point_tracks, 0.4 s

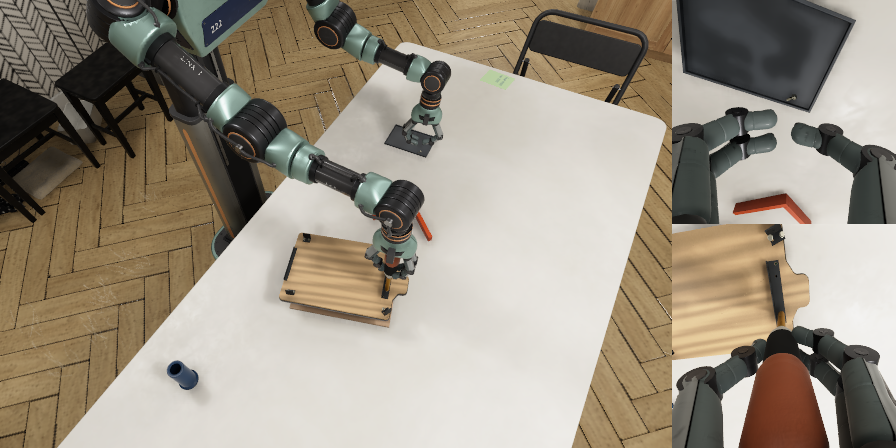R 123 99 986, 4 56 82, 95 23 -20, 18, tips 0 -22 145, 12 15 146, -12 12 146. L 265 -255 1403, -5 64 77, 97 20 -10, 11, tips 0 15 129, 12 -14 131, -12 -13 131. Base. Camera 1088, -5 -56 -83
0: (394.2, 238.8, 0.887)
1: (382.0, 265.5, 0.989)
2: (398.7, 269.7, 0.982)
3: (0.000, -0.022, 0.145)
4: (0.012, 0.015, 0.146)
5: (-0.012, 0.012, 0.146)
10: (426.4, 110.9, 1.311)
11: (423.4, 143.4, 1.402)
12: (413.7, 141.7, 1.405)
13: (0.000, 0.015, 0.129)
14: (0.012, -0.014, 0.131)
15: (-0.012, -0.013, 0.131)
base: (0.000, 0.000, 0.000)

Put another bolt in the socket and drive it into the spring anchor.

0: (394.0, 238.9, 0.889)
1: (385.1, 266.4, 0.990)
2: (395.3, 269.0, 0.985)
3: (0.000, 0.009, 0.130)
4: (0.012, -0.010, 0.133)
5: (-0.012, -0.013, 0.132)
10: (426.4, 110.9, 1.312)
11: (423.4, 143.4, 1.402)
12: (413.7, 141.6, 1.405)
13: (0.000, 0.015, 0.130)
